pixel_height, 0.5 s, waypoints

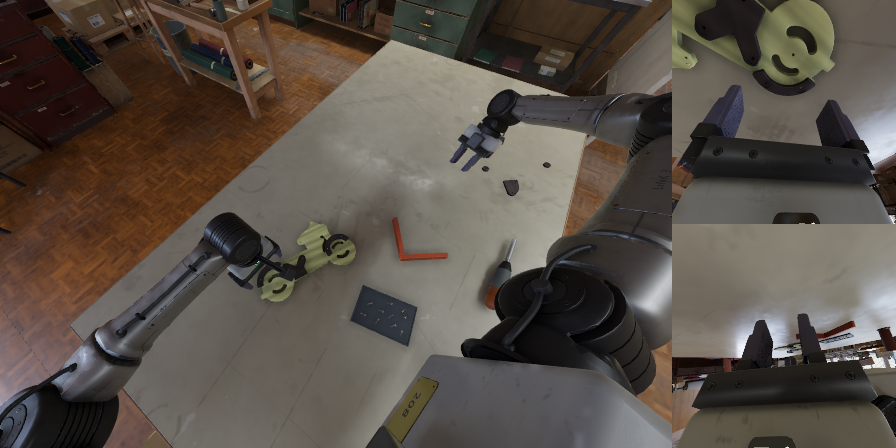R 393 539 503, -39 87 -31, 57 -4 -82, 34. L -189 551 172, 0 100 0, -60 0 -80, 91. Base. Head -45 62. Camera 616, 0 88 47, 100 0 0

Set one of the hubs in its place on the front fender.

R486159056508482496497 L260266064 E501500
